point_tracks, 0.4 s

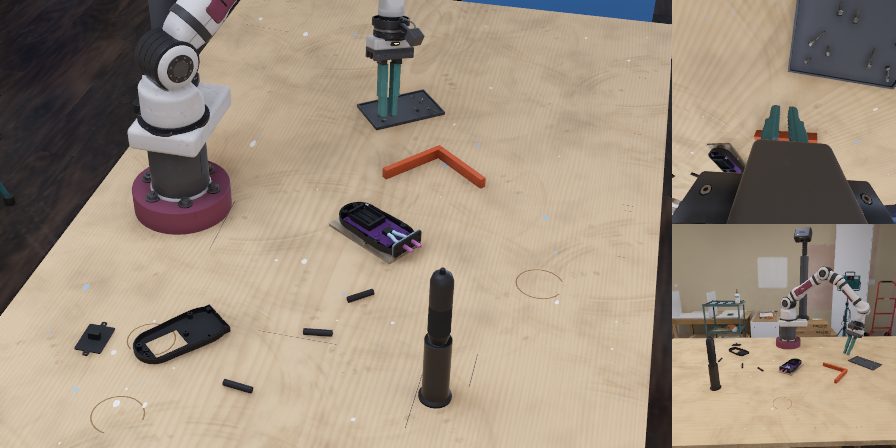R 97 -215 2096, -2 93 36, 91 -13 39, 10. Camera 1160, -1 -80 -60
0: (389.0, 44.6, 2.053)
1: (379.4, 108.8, 2.091)
2: (393.7, 107.3, 2.102)

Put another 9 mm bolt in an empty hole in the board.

0: (391.7, 39.8, 2.088)
1: (380.5, 98.3, 2.151)
2: (397.1, 92.3, 2.170)
